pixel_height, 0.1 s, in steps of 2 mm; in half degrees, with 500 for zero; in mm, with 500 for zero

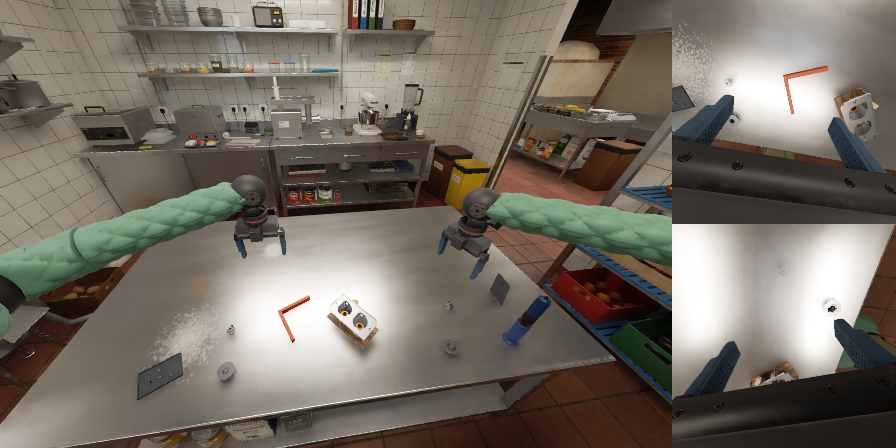R 378 505 504, 0 100 -1, 46 0 -89, 110. L -224 476 519, 0 100 0, 99 0 13, 110. Camera 1533, 0 58 82, 100 0 0

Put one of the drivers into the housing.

R455261514500500500500 L263251528
